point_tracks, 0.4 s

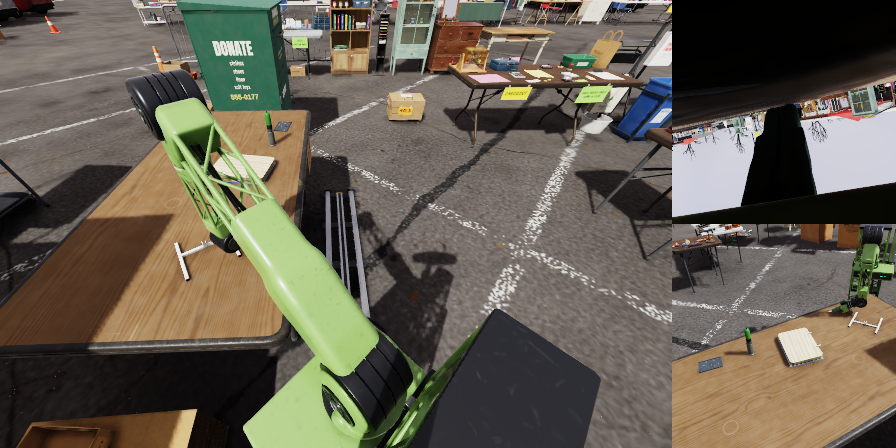R -259 8 1100, 53 -17 83, -80 -43 42, 0. Base. Camera 790, 0 -71 -71
0: (253.5, 230.2, 1.000)
1: (277.2, 225.9, 1.096)
2: (273.9, 223.9, 1.104)
base: (0.000, 0.000, 0.000)

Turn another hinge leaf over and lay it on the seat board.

0: (252.2, 226.8, 0.989)
1: (276.5, 223.0, 1.083)
2: (273.4, 220.7, 1.091)
